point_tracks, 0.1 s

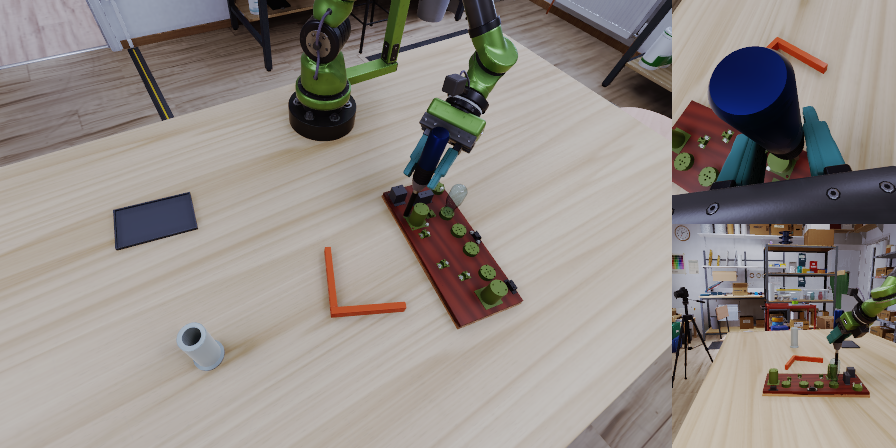R 150 -84 602, -49 85 17, -80 -52 28, 36. Camera 588, 7 -56 -83
0: (458.6, 112.7, 0.582)
1: (434.8, 182.9, 0.594)
2: (406.6, 167.3, 0.610)

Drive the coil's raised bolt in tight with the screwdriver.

0: (457.9, 114.0, 0.584)
1: (425.3, 179.0, 0.602)
2: (414.9, 173.3, 0.608)
